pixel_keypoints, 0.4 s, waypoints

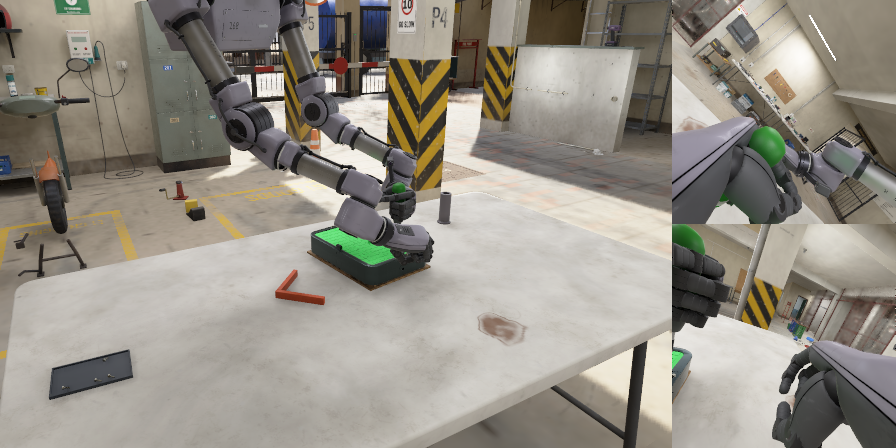R 192 86 1159, 30 73 62, 94 -35 -4, 1, tips 15 35 109, 22 59 110, 5 44 74, -11 40 66, -27 38 60. L 122 -52 1218, -67 27 -69, -74 -23 63, 0, tips 15 -22 123, 19 -28 114, 5 -43 76, -11 -39 75, -27 -36 73. Base. Camera 641, -1 -93 -37

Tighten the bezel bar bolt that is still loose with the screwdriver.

R569500501574558501585552501t500501500i500500500m500500500r500500500l500500500 L574453501544468501551471501t505482497i499515487m500501496r500499491l500499486 B500500500
